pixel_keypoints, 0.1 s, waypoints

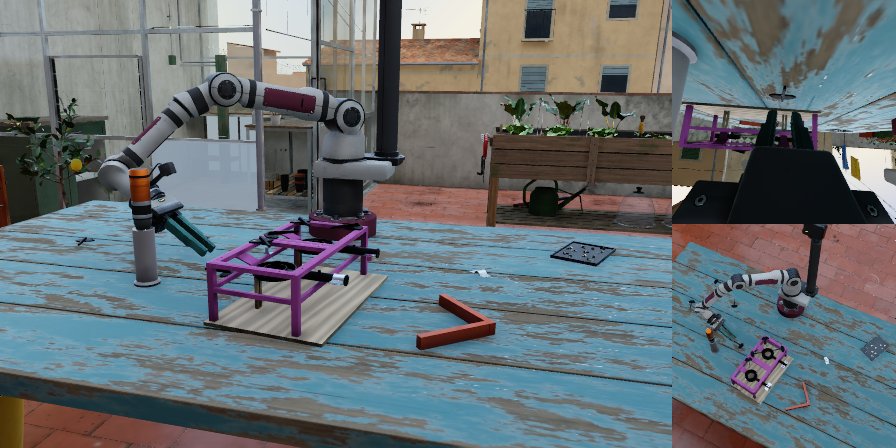R -259 47 1122, 77 62 -13, 35 -24 90, 17. Camera 364, 1 -97 -24

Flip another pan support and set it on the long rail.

R341452483370531501378525495
